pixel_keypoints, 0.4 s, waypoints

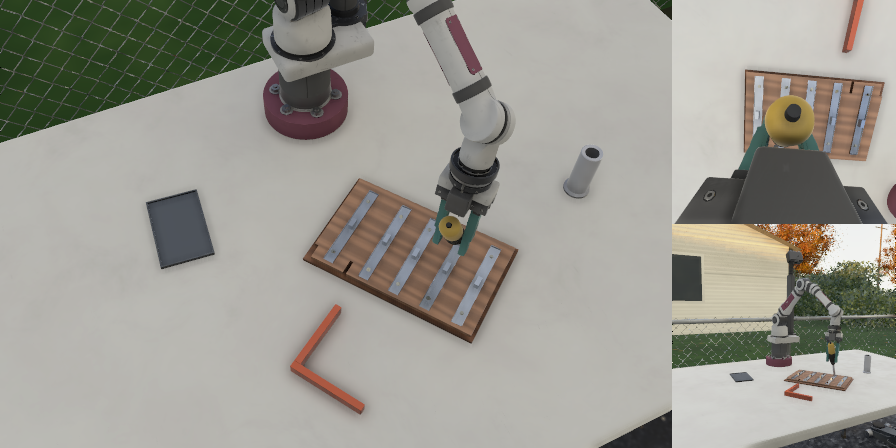R 182 28 1125, -8 68 73, -87 -41 28, 32. Camera 1071, 0 -56 -83

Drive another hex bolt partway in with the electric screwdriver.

R637424509623516505611508497
